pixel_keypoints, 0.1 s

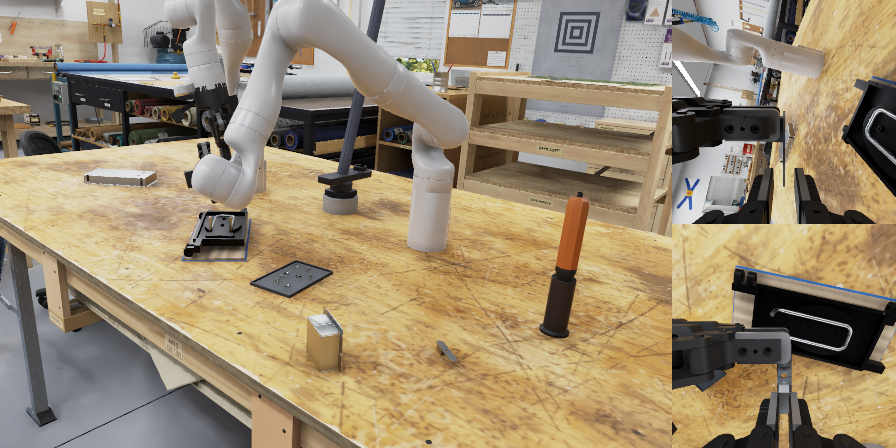R -248 -159 1222, 19 95 23, -30 -16 94, 7. L -281 -117 1196, -31 -15 94, 20 95 22, 18. Camera 1203, 5 -95 -31

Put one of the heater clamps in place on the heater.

R376312500390393503388392497 L378426495
